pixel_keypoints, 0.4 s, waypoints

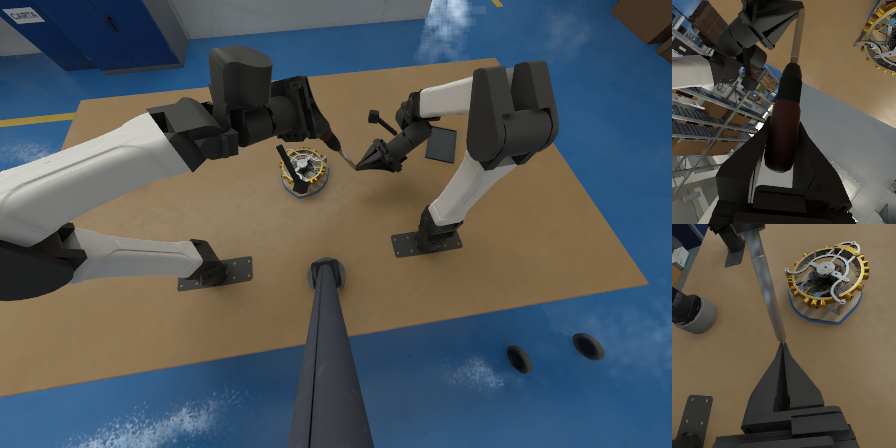R 64 -161 632, -72 51 47, -30 -84 46, 1. L -36 -207 482, 55 -53 65, -82 -18 55, 34. Camera 621, 0 -39 -92

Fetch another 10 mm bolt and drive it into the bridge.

R557369497522415501520411494 L443380500475355494491354505
